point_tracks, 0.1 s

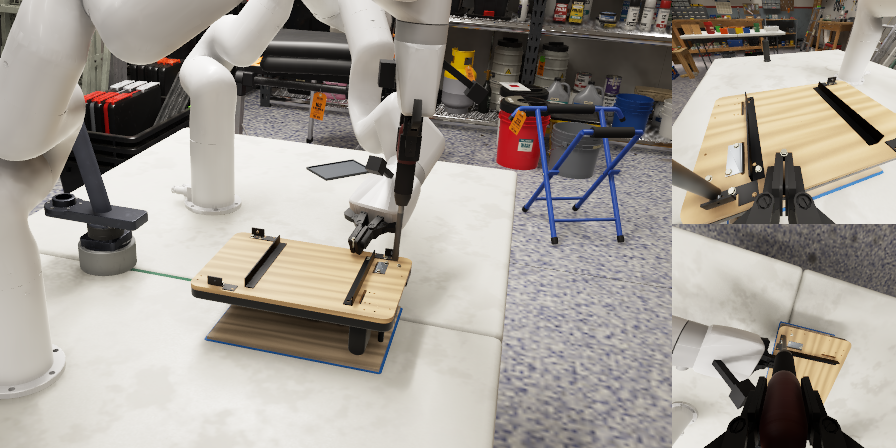R 111 -127 1074, -7 92 38, 0 38 -93, 34. L 41 23 1167, -48 67 -57, -86 -24 45, 2. Camera 610, 5 -91 -40
0: (416.9, 60.9, 1.029)
1: (406.0, 135.5, 1.099)
2: (409.5, 144.9, 1.049)
10: (391.3, 190.7, 1.235)
11: (354.0, 235.4, 1.172)
12: (365.6, 238.7, 1.162)

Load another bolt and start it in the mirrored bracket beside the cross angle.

0: (416.6, 60.7, 1.027)
1: (407.0, 138.1, 1.082)
2: (408.3, 141.7, 1.064)
10: (391.0, 191.1, 1.235)
11: (354.3, 236.1, 1.172)
12: (364.9, 239.1, 1.163)
